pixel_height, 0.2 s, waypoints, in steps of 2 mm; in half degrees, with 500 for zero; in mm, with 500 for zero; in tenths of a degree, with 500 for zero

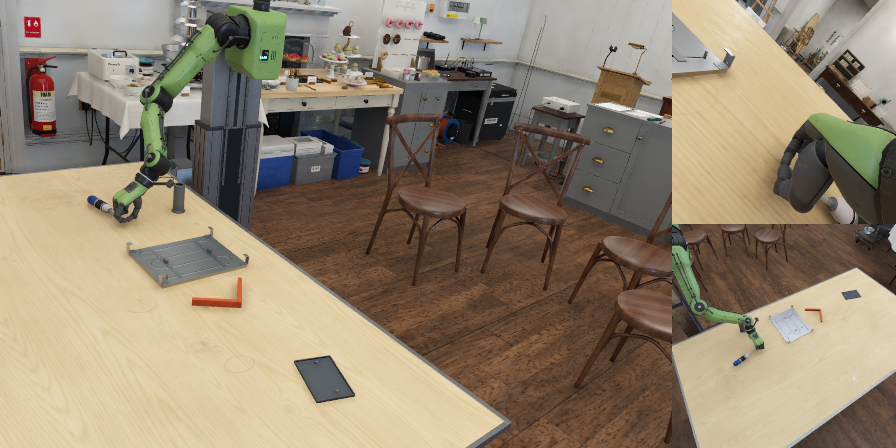R -567 888 1793, -12 99 2, -63 -7 -78, 0, tips 18 39 106, 20 51 108, 6 44 64, -10 42 58. Base. Camera 1657, 6 40 91, 99 -15 0

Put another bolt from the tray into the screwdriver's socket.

R124222384501500500500t500503498i501497498m500500501r500499501 B500500500
